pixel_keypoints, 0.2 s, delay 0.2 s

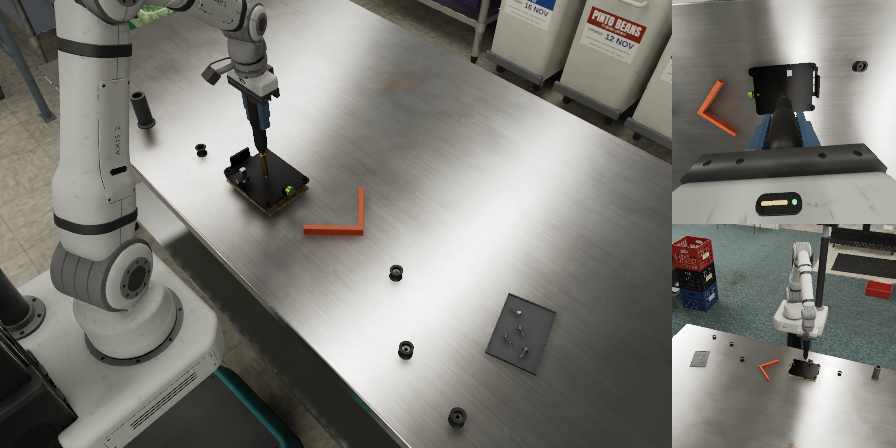R -166 -224 1158, 1 66 76, -70 -53 47, 35. Base. Camera 923, -1 -66 -75

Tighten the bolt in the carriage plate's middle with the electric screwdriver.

R414272503425347510419341496 B500500500
